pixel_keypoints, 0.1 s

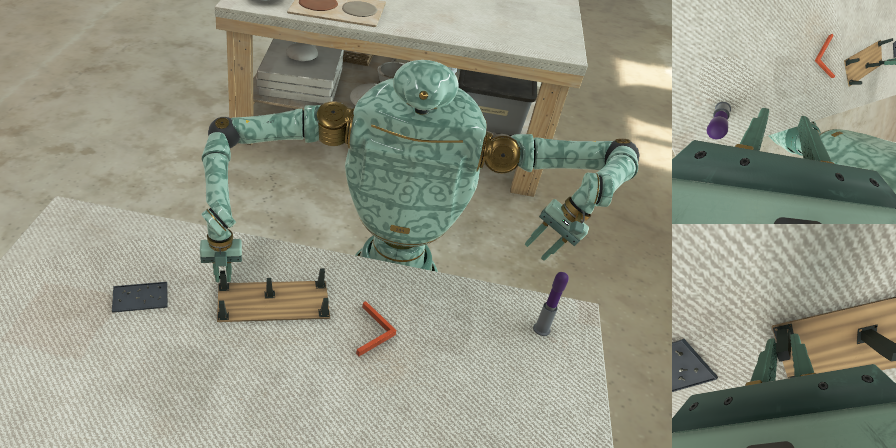R -319 150 1949, -4 79 61, 99 -3 11, 20. L 509 62 1740, -52 69 51, -75 -65 11, 42. Base. Camera 1441, 7 -76 -65

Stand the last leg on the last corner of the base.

R385528501376578499398577501 L732486500
